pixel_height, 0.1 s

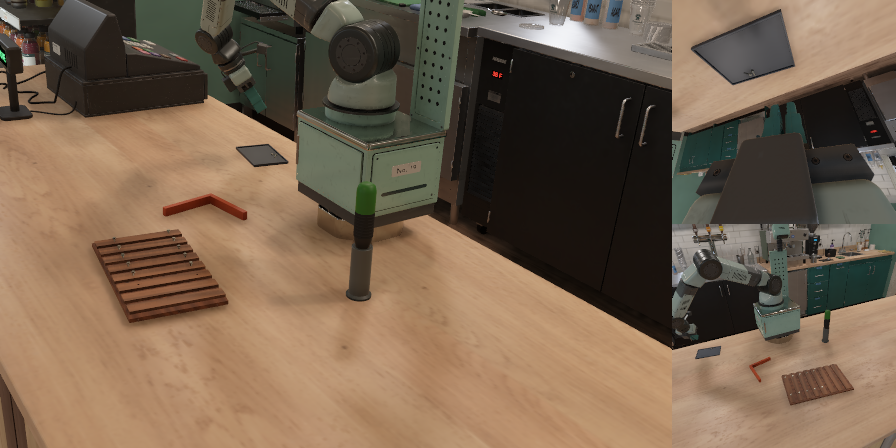R -171 610 2086, 51 84 17, -30 0 95, 10. Camera 736, 2 41 91, 100 -6 0

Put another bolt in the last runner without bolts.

R256107123505501482500
